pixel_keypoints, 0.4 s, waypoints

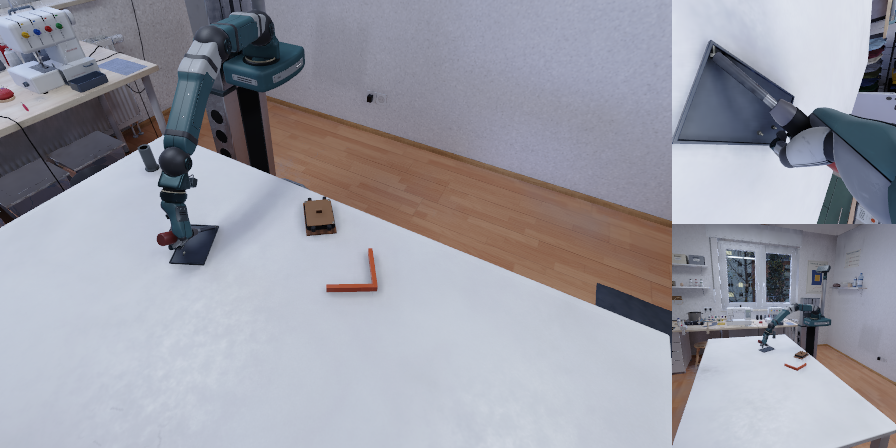R -461 62 977, -63 66 40, 62 74 -26, 0, tips 35 65 102, 20 40 64, 5 40 64. Base. Camera 780, 2 -70 -71

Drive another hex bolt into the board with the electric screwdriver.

R356490498332530493335539494t500501500i501509494m501505497 B500500500
